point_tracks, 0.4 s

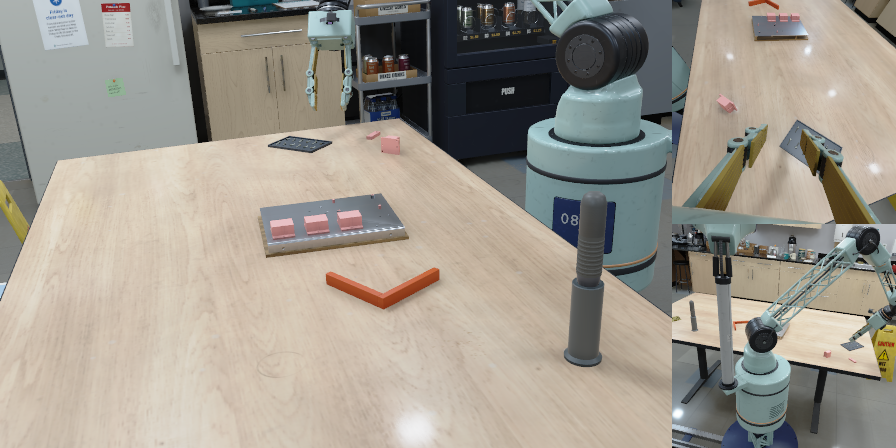R -19 -329 1951, -4 98 -21, -99 -1 15, 66. Base. Camera 550, -6 -92 -38
0: (329.6, 57.2, 1.977)
1: (343.8, 98.8, 1.945)
2: (311.9, 99.4, 1.958)
base: (0.000, 0.000, 0.000)

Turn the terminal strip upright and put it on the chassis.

0: (329.0, 63.5, 2.011)
1: (351.4, 99.9, 1.973)
2: (318.6, 102.8, 1.963)
